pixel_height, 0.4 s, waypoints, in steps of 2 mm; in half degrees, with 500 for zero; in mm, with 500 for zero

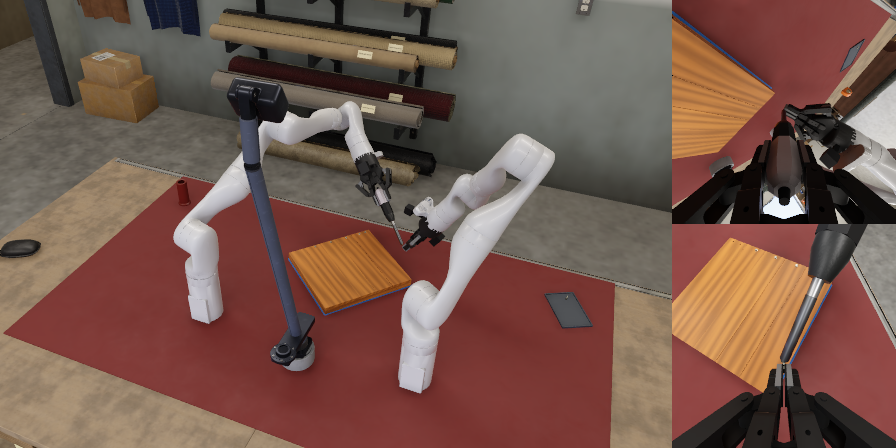R 252 1178 1460, -46 85 27, 57 5 82, 2. L 166 1087 1597, 39 59 -71, 81 -59 -5, 29. Camera 2074, 1 60 80, 100 -1 0

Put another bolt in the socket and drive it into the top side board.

R408244448488518507498 L381196493500500500486
